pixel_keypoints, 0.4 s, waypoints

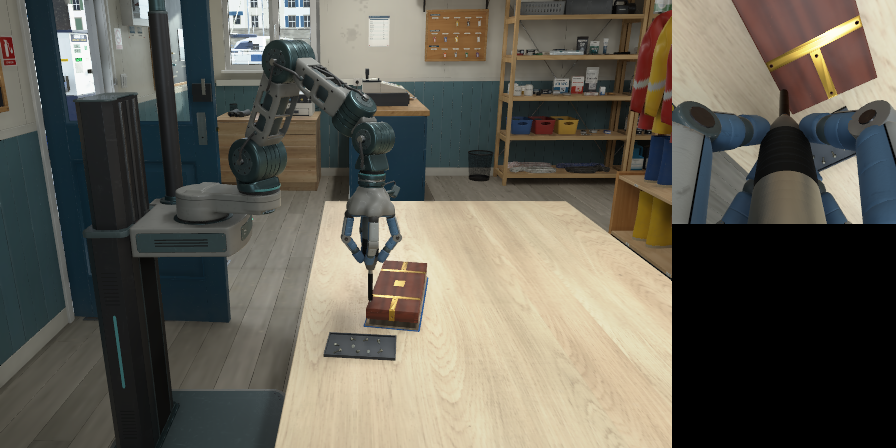R 72 71 1295, -3 97 24, 11 24 -96, 25, tips 0 -27 156, 29 0 156, 0 17 157, -16 0 157. Base. Camera 1374, -1 -95 -30

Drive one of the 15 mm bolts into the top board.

R534468501530544496533550506t500527485i453494464m503467477r532493477
